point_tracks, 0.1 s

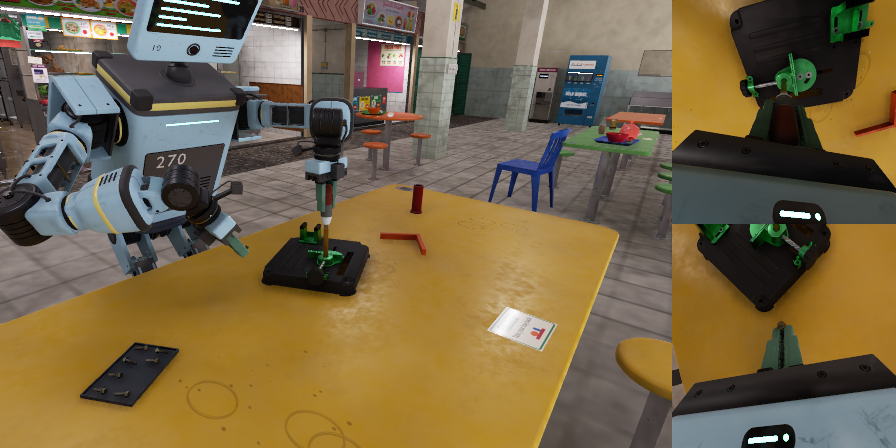R -218 61 949, 41 64 65, 67 28 -69, 4. L -25 -49 1067, -3 94 34, 62 -25 74, 30. Base. Camera 529, 3 -94 -35
0: (207.8, 215.6, 0.871)
1: (237.4, 247.8, 0.957)
2: (242.6, 251.1, 0.941)
10: (326.0, 157.9, 1.026)
11: (331.2, 202.0, 1.086)
12: (318.9, 206.3, 1.049)
base: (0.000, 0.000, 0.000)

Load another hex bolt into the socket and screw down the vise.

0: (208.0, 215.3, 0.871)
1: (237.9, 247.7, 0.957)
2: (242.4, 250.6, 0.942)
10: (326.1, 158.3, 1.026)
11: (327.7, 203.6, 1.075)
12: (322.5, 205.4, 1.060)
